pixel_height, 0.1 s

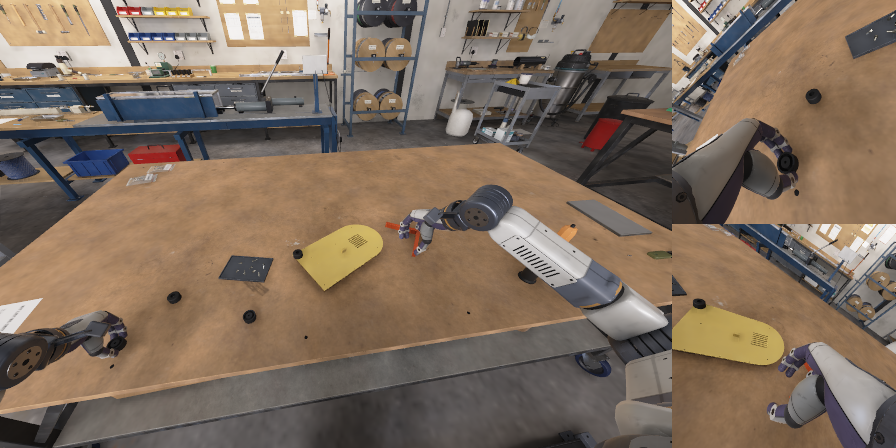R 209 439 445, -17 99 -1, -32 -4 95, 48, tips 15 16 125, 24 79 125, 6 78 126, -10 40 66, -21 39 59. L -521 556 224, 1 100 0, 40 0 -92, 25, tips 15 -26 124, 24 -66 125, 6 -66 125, -10 -42 56, -22 -42 51. Base. Head -8 40. Camera 588, 0 64 77, 100 0 0

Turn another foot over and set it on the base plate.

R398240157497499528501t500500500i499500500m500501500r500500499l500500500 L110335064499498497485t501486497i499508498m501507498r500499500l501501501 B500500500 E500500
